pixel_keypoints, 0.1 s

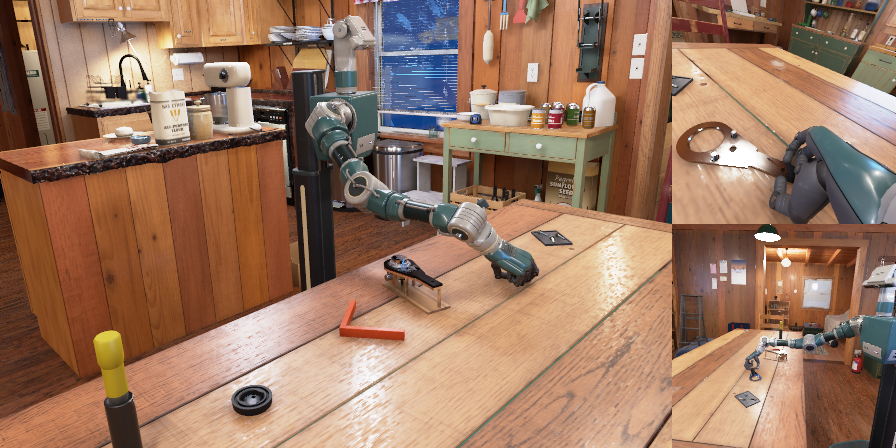R 440 141 1346, 20 75 63, 92 8 -38, 10, tips 18 29 107, 19 63 108, 7 44 66, -10 40 59, -21 40 53. Base. Camera 558, -4 -95 -30

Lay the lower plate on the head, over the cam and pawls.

R677530501672583499681584502t500511495i502486493m500500498r500501499l500500499 B500500500
